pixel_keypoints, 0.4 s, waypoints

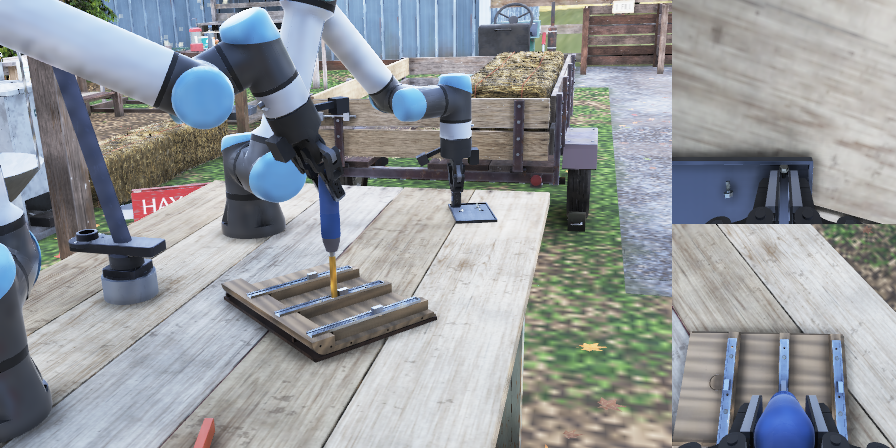R -14 -64 1197, 40 77 50, 57 21 -79, 31. L 297 -68 1838, 5 95 30, 2 -30 95, 6. Camera 524, -5 -95 -30

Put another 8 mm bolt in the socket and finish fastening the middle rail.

R459351501487442491494446512 L618389500618459498618461502
